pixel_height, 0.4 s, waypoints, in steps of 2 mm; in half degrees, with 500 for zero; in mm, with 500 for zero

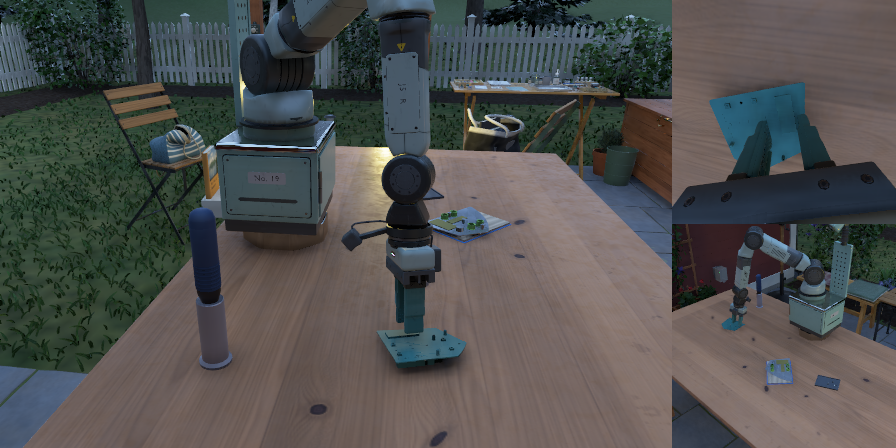R 116 447 705, 3 98 -18, -17 18 97, 34. Camera 1241, 0 38 93, 100 0 0

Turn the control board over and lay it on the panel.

R407327390500500500500
